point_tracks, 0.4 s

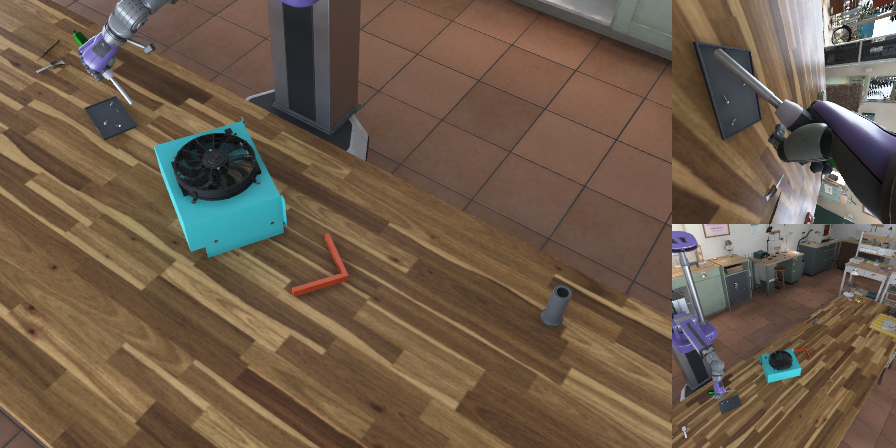R -654 -418 1947, -41 14 90, -59 71 -37, 0, tips 36 64 103, 19 32 74, 5 29 74, -8 26 68, -20 29 64. Base. Camera 1344, 0 -63 -77
0: (100.6, 54.6, 1.839)
1: (98.4, 67.6, 1.951)
2: (93.1, 72.2, 1.944)
3: (0.036, 0.064, 0.103)
4: (0.019, 0.032, 0.074)
5: (0.005, 0.029, 0.074)
6: (-0.008, 0.026, 0.068)
7: (-0.020, 0.029, 0.064)
base: (0.000, 0.000, 0.000)

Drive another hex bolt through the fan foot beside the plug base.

0: (85.1, 54.6, 1.906)
1: (96.7, 67.5, 2.026)
2: (91.1, 71.8, 2.022)
3: (0.034, 0.066, 0.102)
4: (0.019, 0.032, 0.073)
6: (-0.009, 0.026, 0.068)
7: (-0.018, 0.030, 0.055)
